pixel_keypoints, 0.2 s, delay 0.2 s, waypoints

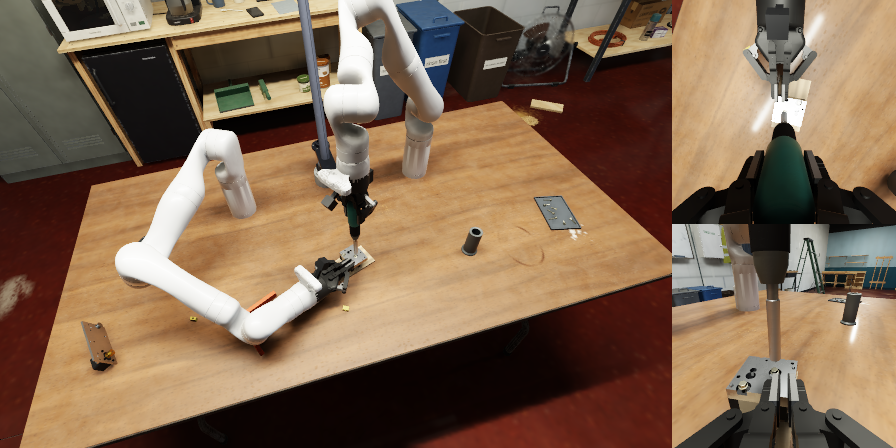R 30 121 1026, 72 -43 55, 69 53 -50, 7. L 47 -29 912, 6 65 76, -71 -51 49, 36. Camera 923, -5 -65 -76

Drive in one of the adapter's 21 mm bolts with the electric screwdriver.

R478595504505557506513568502 L517430500515479491521485510
